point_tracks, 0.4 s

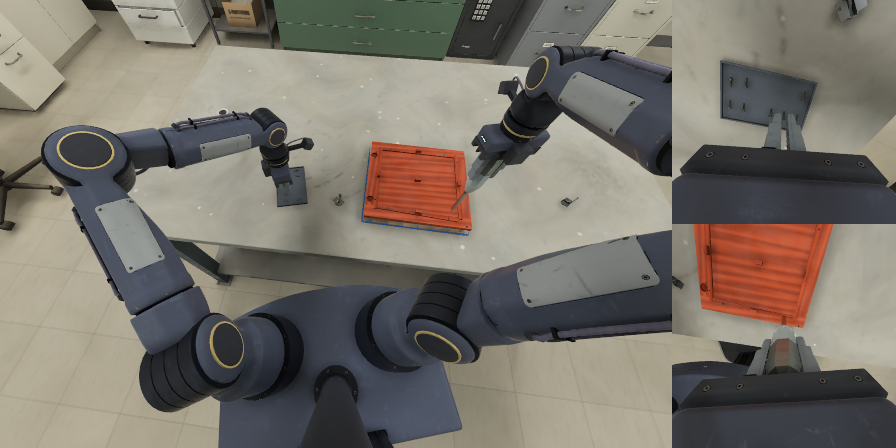R 327 -115 568, -1 45 89, 99 -12 7, 34. L -152 -116 777, 1 45 89, 26 86 -44, 7. Base. Camera 690, 0 -46 -89
0: (516.3, 129.3, 0.461)
1: (470.3, 172.8, 0.566)
2: (493.4, 170.1, 0.569)
10: (276.6, 158.2, 0.670)
11: (285.9, 188.5, 0.771)
12: (284.3, 181.5, 0.783)
base: (0.000, 0.000, 0.000)

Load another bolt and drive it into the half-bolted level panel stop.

0: (516.6, 128.9, 0.460)
1: (477.6, 171.8, 0.566)
2: (486.6, 170.7, 0.567)
10: (278.6, 162.5, 0.686)
11: (286.7, 192.1, 0.786)
12: (285.3, 184.7, 0.799)
